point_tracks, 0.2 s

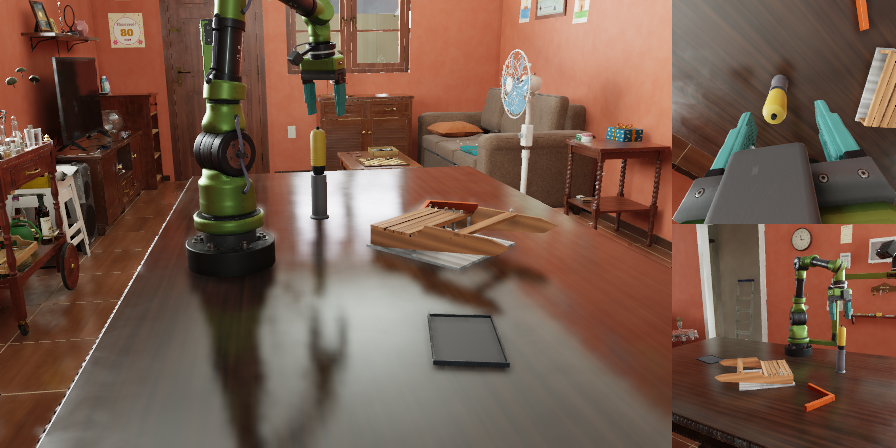R -23 -272 1427, 8 93 37, 86 12 -49, 70. Camera 382, -2 -96 -27
0: (320.8, 56.8, 1.383)
1: (309.4, 108.1, 1.449)
2: (341.6, 109.2, 1.405)

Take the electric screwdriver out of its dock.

0: (314.9, 64.3, 1.388)
1: (303.2, 115.2, 1.453)
2: (336.2, 116.2, 1.414)
